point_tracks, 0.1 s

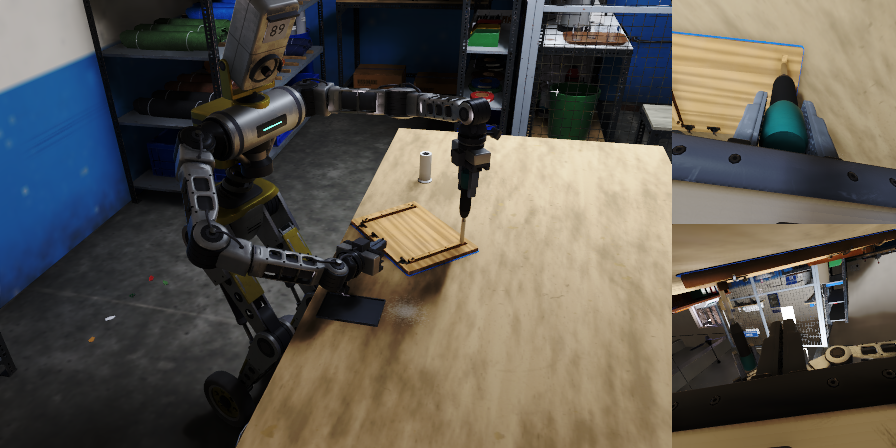R 115 53 1501, 59 -31 75, -81 -27 52, 2. L 339 -91 1508, 3 86 51, 34 47 -81, 36. Base. Camera 888, -4 -86 -51
0: (353.4, 259.9, 1.411)
1: (383.2, 244.7, 1.495)
2: (376.1, 242.2, 1.507)
10: (470.1, 144.8, 1.447)
11: (471.7, 192.5, 1.485)
12: (460.3, 183.4, 1.531)
base: (0.000, 0.000, 0.000)

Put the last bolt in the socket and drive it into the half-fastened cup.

0: (353.3, 259.9, 1.411)
1: (383.0, 244.5, 1.496)
2: (376.3, 242.3, 1.506)
10: (469.8, 139.2, 1.439)
11: (470.2, 186.4, 1.482)
12: (461.1, 179.0, 1.519)
